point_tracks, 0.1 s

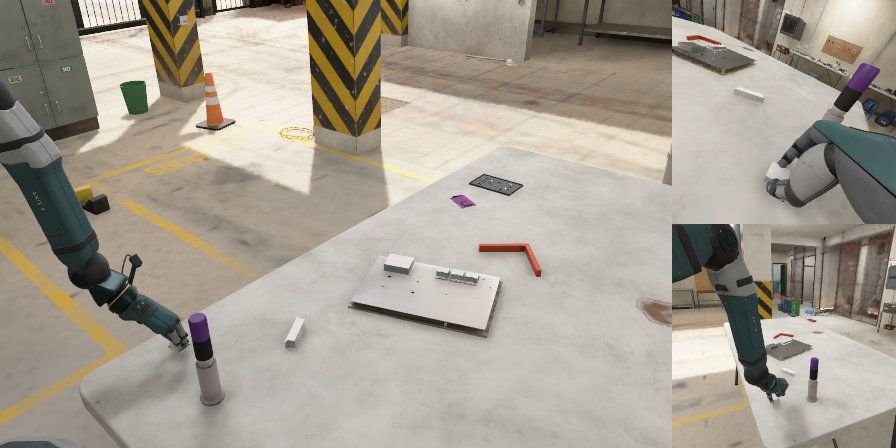R -336 248 1211, 22 69 69, 84 23 -49, 7, tips 15 30 124, 15 61 125, 7 44 65. Base. Camera 815, -4 -88 -48
0: (151.9, 306.7, 1.127)
1: (172.4, 337.5, 1.217)
2: (181.4, 341.8, 1.204)
3: (0.015, 0.030, 0.124)
4: (0.015, 0.061, 0.125)
5: (0.007, 0.044, 0.065)
base: (0.000, 0.000, 0.000)

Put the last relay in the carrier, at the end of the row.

0: (148.7, 291.3, 1.106)
1: (170.9, 324.4, 1.195)
2: (177.6, 327.4, 1.185)
3: (0.016, 0.036, 0.122)
4: (0.016, 0.054, 0.123)
